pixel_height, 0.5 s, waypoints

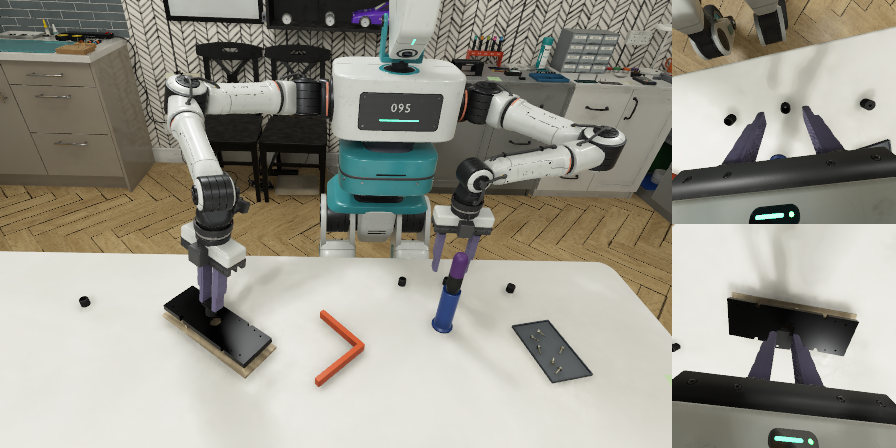R -237 620 581, -15 99 -4, 81 10 -57, 25. L 310 656 750, 0 100 0, 100 0 -4, 62. Base. Camera 718, 2 58 81, 100 -4 0

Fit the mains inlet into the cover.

R212304083499500500475 L449265062500500500500 B500500500
